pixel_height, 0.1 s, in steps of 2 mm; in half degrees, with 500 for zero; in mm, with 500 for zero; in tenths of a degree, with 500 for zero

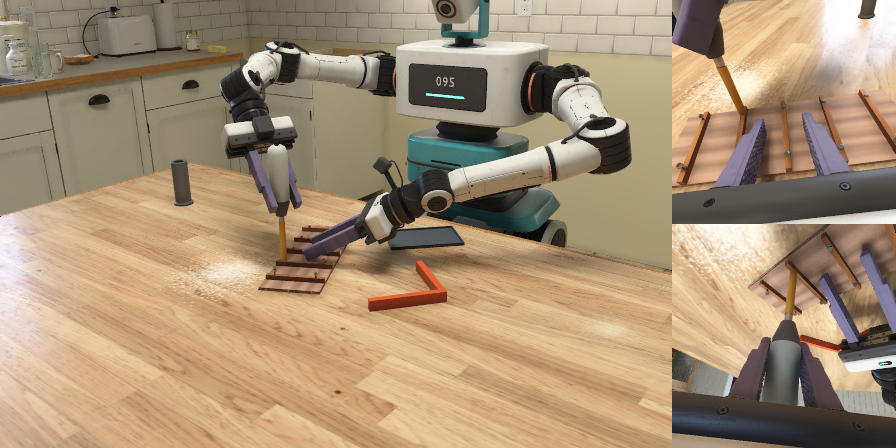R -105 378 1120, 33 70 -63, 89 0 46, 35. L -58 492 1183, -86 47 20, 22 0 97, 48. Base. Camera 1275, -1 35 94, 100 3 0

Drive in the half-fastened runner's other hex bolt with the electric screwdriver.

R283200450500500500465 L315252385499501496500 B500500500
